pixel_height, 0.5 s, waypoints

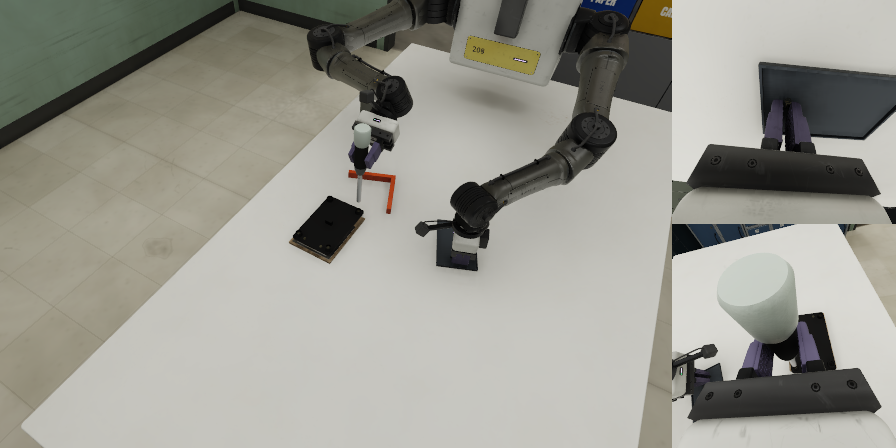R 57 664 799, -47 40 -79, -86 0 51, 31. L 294 849 659, 5 100 -2, 25 0 97, 8. Base. Camera 865, 0 74 67, 100 0 0

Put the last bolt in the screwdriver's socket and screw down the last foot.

R360156201500500500469 L460256015500500501497 B500500500
